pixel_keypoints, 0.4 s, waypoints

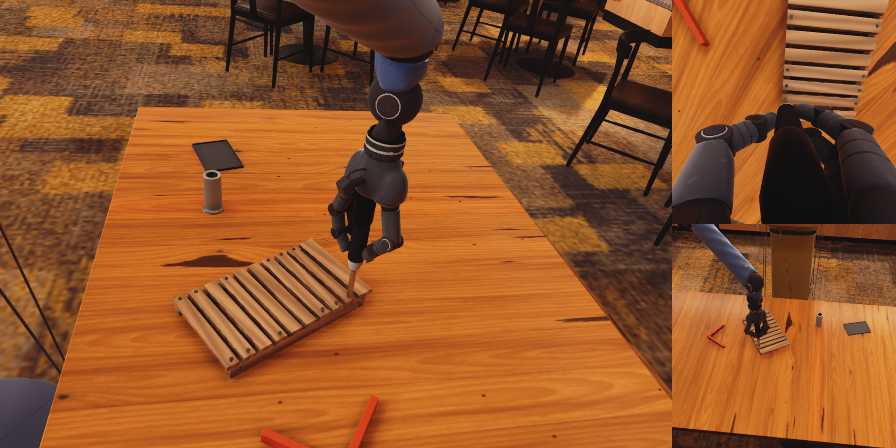R 43 37 905, -15 81 57, -65 -52 56, 15, tips 0 -18 174, 15 23 177, -15 15 175. Base. Camera 708, 10 -81 -58

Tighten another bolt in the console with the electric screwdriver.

R536452509528545512519536504t500516493i500482494m500490496
